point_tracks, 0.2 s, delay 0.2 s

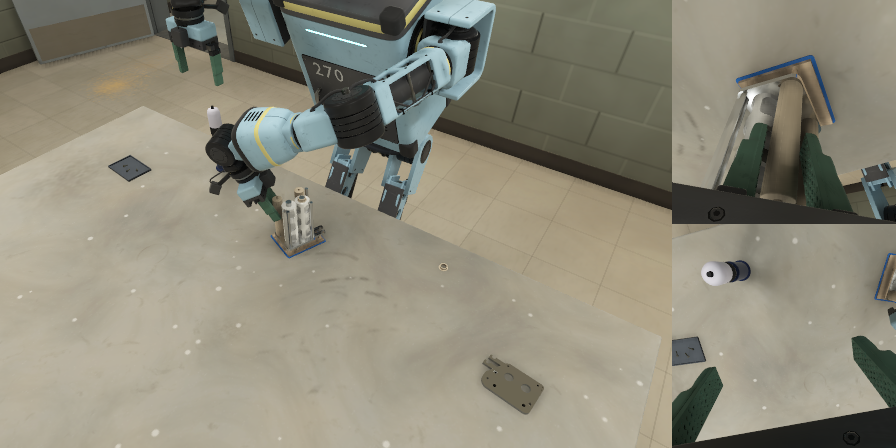R -320 -357 1119, 0 74 68, 81 39 -43, 110. L -145 -32 1151, 44 67 60, 3 -67 74, 30. Base. Camera 853, 0 -74 -67
0: (188.9, 19.9, 1.038)
1: (181.0, 65.2, 1.147)
2: (219.0, 79.3, 1.091)
10: (248.0, 173.8, 1.080)
11: (276.4, 203.3, 1.169)
12: (274.0, 216.7, 1.133)
base: (0.000, 0.000, 0.000)

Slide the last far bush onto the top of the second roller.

10: (243.2, 162.6, 1.059)
11: (273.1, 190.3, 1.159)
12: (269.2, 210.5, 1.103)
